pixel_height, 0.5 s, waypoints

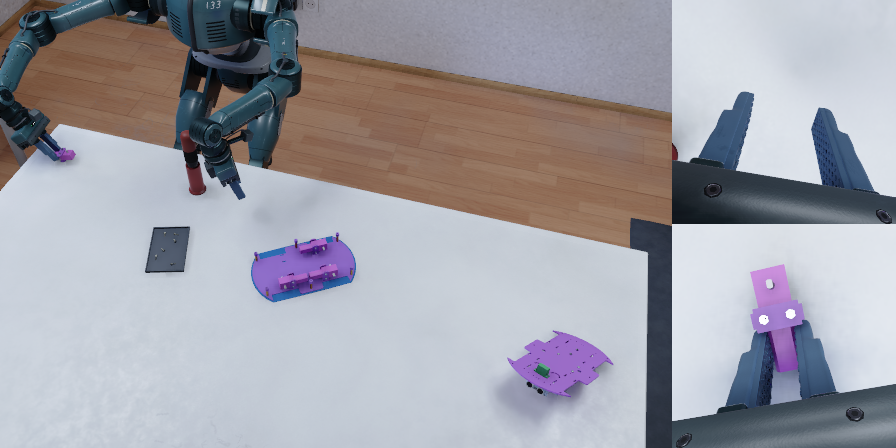R -802 1361 1499, 53 84 -11, -19 -1 -98, 18. L -252 1283 1284, 26 96 8, 31 -1 -95, 46. Base. Camera 1378, 0 74 67, 100 0 0

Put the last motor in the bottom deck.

R049136080489488511482 L237186095500500499500 B500499500
